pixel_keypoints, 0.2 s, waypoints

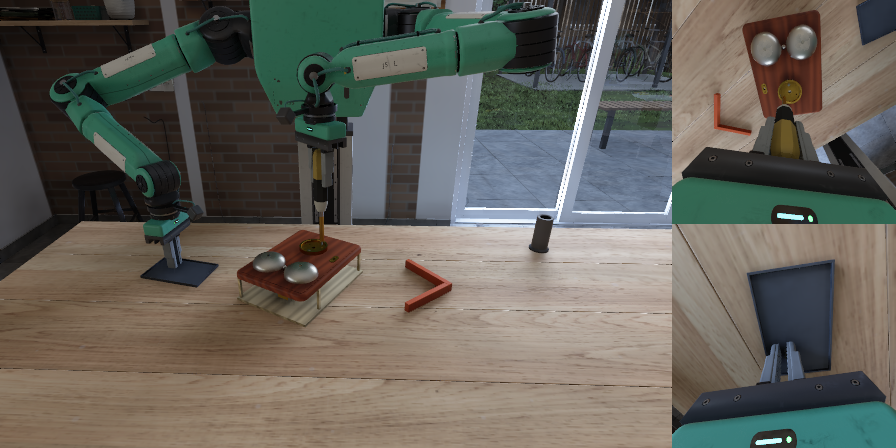R -388 89 1032, 1 90 43, -23 42 -88, 10. L -31 -95 894, 1 90 43, -63 -32 70, 28. Base. Camera 537, -1 -90 -43

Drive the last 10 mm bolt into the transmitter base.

R330486500341551496336556504 L483343500481428488487432511 B500500500
